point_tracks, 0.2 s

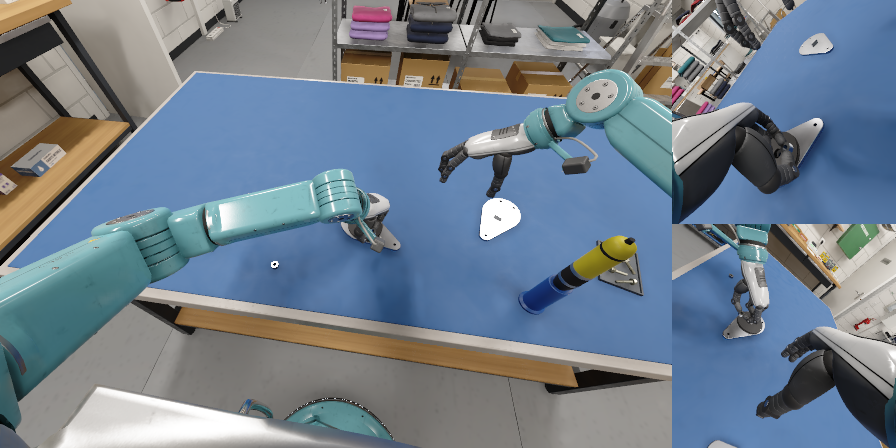R 271 -83 551, 0 59 81, -88 -39 29, 80, tips 16 1 126, 21 95 126, 4 97 125. L 77 19 609, 0 60 80, -62 62 -47, 4, tips 18 -33 106, 19 -59 108, 6 -45 63. Base. Head 9 53. Camera 1300, 0 -60 -80
0: (495.5, 131.3, 0.455)
1: (493.1, 190.8, 0.537)
2: (443.2, 174.0, 0.566)
3: (0.016, 0.001, 0.126)
4: (0.021, 0.095, 0.126)
5: (0.004, 0.097, 0.125)
10: (375.6, 195.1, 0.513)
11: (366.1, 234.9, 0.603)
12: (372.1, 228.1, 0.614)
13: (0.018, -0.033, 0.106)
14: (0.019, -0.059, 0.108)
15: (0.006, -0.045, 0.063)
base: (0.000, 0.000, 0.000)
head: (0.160, 0.931)

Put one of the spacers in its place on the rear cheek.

0: (495.5, 131.3, 0.454)
1: (493.2, 190.9, 0.537)
2: (443.1, 173.9, 0.566)
3: (0.015, 0.001, 0.126)
10: (398.1, 199.9, 0.508)
11: (385.7, 238.5, 0.600)
12: (390.5, 232.7, 0.609)
13: (0.018, -0.035, 0.105)
14: (0.019, -0.055, 0.106)
15: (0.006, -0.045, 0.064)
